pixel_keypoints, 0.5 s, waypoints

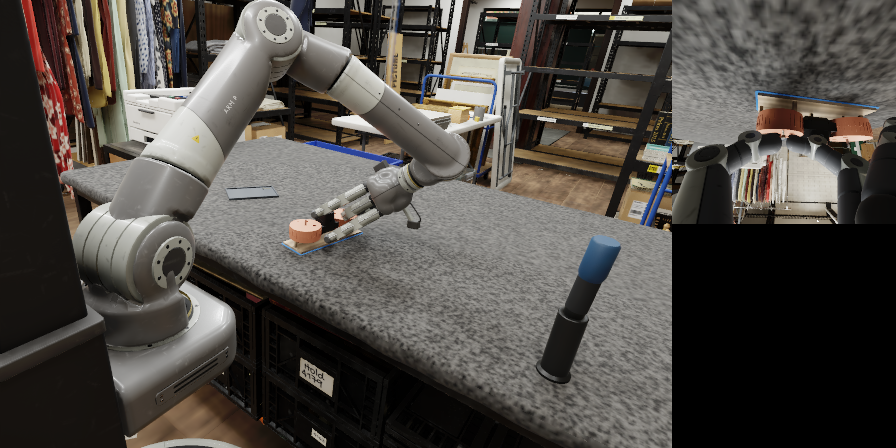R 38 -25 986, -65 38 66, -60 28 -75, 4, tips 0 -15 158, 30 125 157, 0 13 160, -30 123 158. Base. Camera 427, 7 -92 -40

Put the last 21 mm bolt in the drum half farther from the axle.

R546424493520468494513473488t500500500i500499500m500500500r500502499 B500500500
